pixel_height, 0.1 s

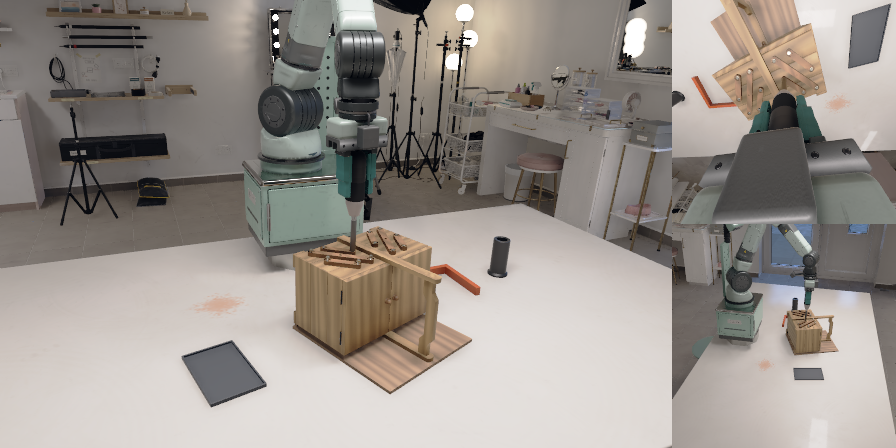R 39 256 862, 0 100 0, -87 1 -49, 35. Camera 549, 1 35 94, 100 -2 0

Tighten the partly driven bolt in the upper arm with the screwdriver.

R354188290499500500465
